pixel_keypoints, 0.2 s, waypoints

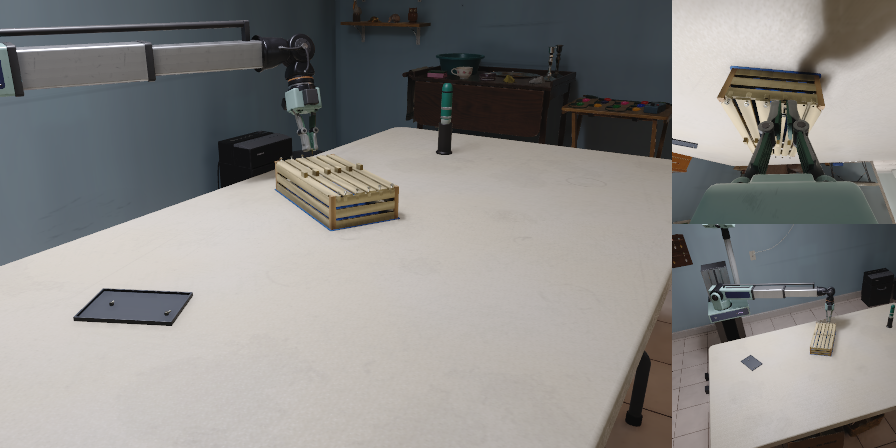R -64 -192 1530, 14 99 3, 85 -13 51, 6. Base. Camera 449, -1 -94 -35

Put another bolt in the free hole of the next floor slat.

R466310500469384502477382499 B500500500
